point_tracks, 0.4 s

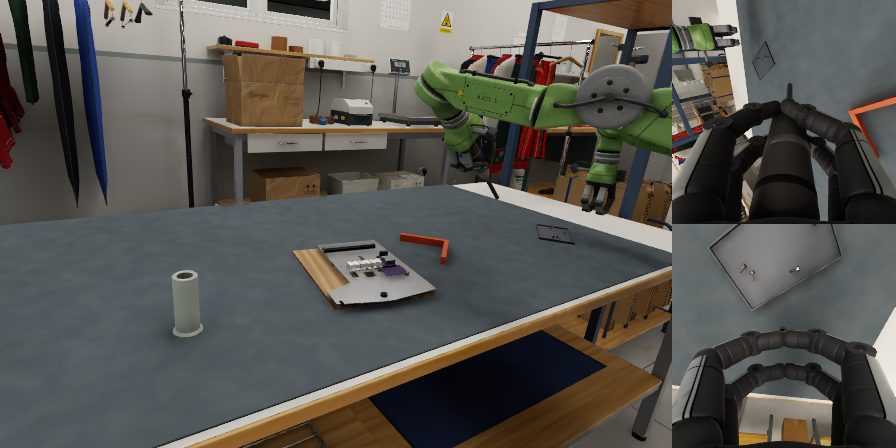R 750 -28 1219, -3 96 29, 76 -16 63, 0, tips 18 -5 130, 18 6 130, -18 6 130, -18 -6 130. L 344 -149 1010, 56 52 65, -61 79 -11, 0, tips 22 4 141, 18 -10 143, -18 -9 143, -18 17 145. Base. Camera 404, 6 -95 -31
0: (602.8, 172.2, 1.184)
1: (592.6, 213.8, 1.212)
2: (595.2, 212.8, 1.225)
3: (0.018, -0.005, 0.130)
4: (0.018, 0.006, 0.130)
5: (-0.018, 0.006, 0.130)
6: (-0.018, -0.006, 0.130)
10: (460.4, 127.7, 0.932)
11: (476.0, 164.1, 1.009)
12: (480.8, 157.7, 1.011)
13: (0.022, 0.004, 0.141)
14: (0.018, -0.010, 0.143)
15: (-0.018, -0.009, 0.143)
16: (-0.018, 0.017, 0.145)
base: (0.000, 0.000, 0.000)

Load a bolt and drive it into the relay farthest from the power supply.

0: (598.2, 173.5, 1.183)
1: (587.3, 215.2, 1.207)
2: (589.1, 214.3, 1.221)
3: (0.018, -0.004, 0.129)
4: (0.018, 0.003, 0.128)
5: (-0.018, 0.001, 0.128)
6: (-0.018, -0.001, 0.128)
10: (458.2, 140.5, 0.941)
11: (473.9, 175.7, 1.017)
12: (478.6, 169.3, 1.020)
13: (0.018, -0.003, 0.137)
14: (0.018, 0.012, 0.131)
15: (-0.018, 0.012, 0.131)
16: (-0.018, -0.011, 0.131)
